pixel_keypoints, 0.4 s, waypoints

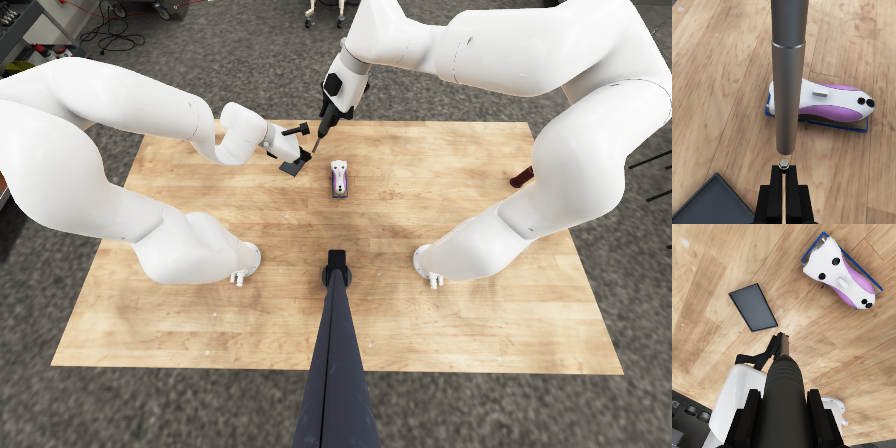R -17 -320 654, -40 40 83, 60 79 -10, 32. L -114 -243 798, 62 15 77, 22 91 -36, 2. Camera 782, 0 -36 -93

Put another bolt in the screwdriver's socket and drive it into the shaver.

R511276499489328498498342500 L441373488469397493468393488
